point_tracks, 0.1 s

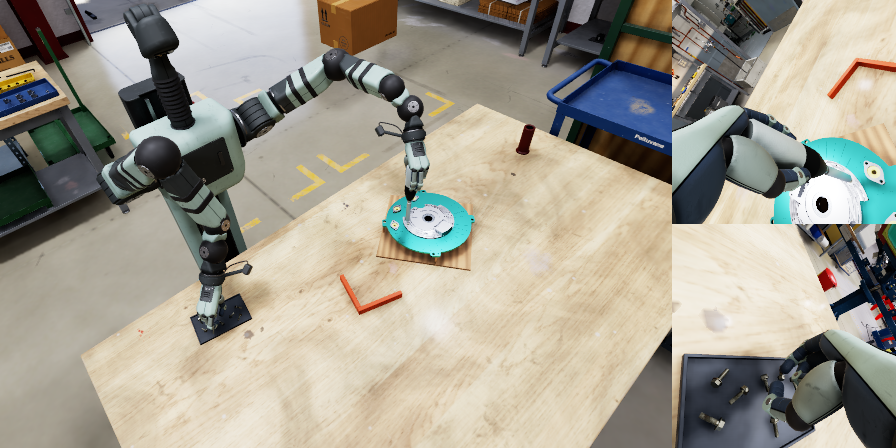R -314 258 1115, 6 69 72, -27 71 -65, 4, tips 14 27 90, 15 52 92, 5 37 62, -8 34 55. L 210 -113 1156, 1 73 69, -24 -67 71, 27, tips 12 -19 104, 20 -58 105, 6 -59 106, -8 -36 47. Base. Camera 983, -7 -69 -72
0: (205.6, 293.6, 1.029)
1: (220.6, 314.8, 1.123)
2: (216.5, 322.7, 1.107)
3: (0.014, 0.027, 0.090)
4: (0.015, 0.052, 0.092)
5: (0.005, 0.037, 0.062)
6: (-0.008, 0.034, 0.055)
10: (415.8, 145.7, 1.074)
11: (407.3, 177.4, 1.173)
12: (413.4, 187.5, 1.140)
13: (0.012, -0.019, 0.104)
14: (0.020, -0.058, 0.105)
15: (0.006, -0.059, 0.106)
16: (-0.008, -0.036, 0.047)
base: (0.000, 0.000, 0.000)

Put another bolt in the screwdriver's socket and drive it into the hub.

0: (205.7, 295.0, 1.033)
1: (220.6, 316.0, 1.128)
2: (216.5, 323.9, 1.112)
3: (0.014, 0.026, 0.091)
4: (0.014, 0.052, 0.092)
5: (0.006, 0.037, 0.062)
10: (415.8, 145.4, 1.073)
11: (408.2, 178.8, 1.167)
12: (412.4, 185.6, 1.144)
13: (0.016, -0.049, 0.093)
14: (0.019, -0.045, 0.101)
15: (0.005, -0.043, 0.099)
